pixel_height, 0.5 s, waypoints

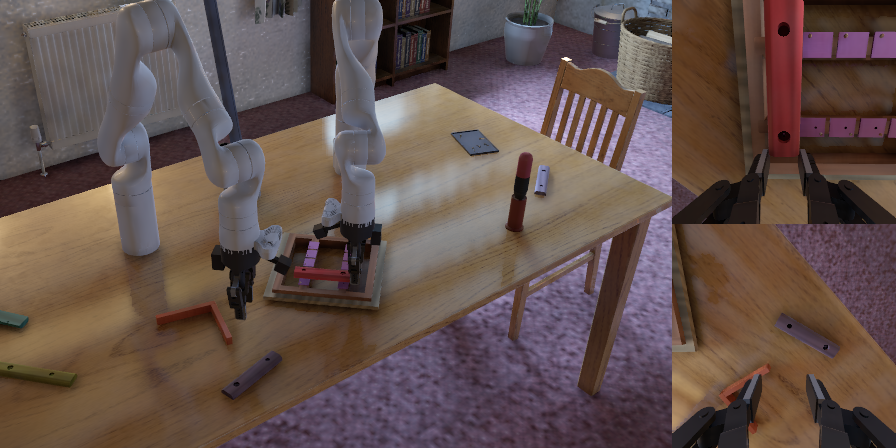R -166 976 1202, 0 100 0, -14 0 -99, 48. L 61 1057 1417, 0 100 -1, 12 1 99, 31. Camera 1126, 1 55 84, 100 -2 0

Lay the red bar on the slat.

R243300151500500500500 L355270065500500500469
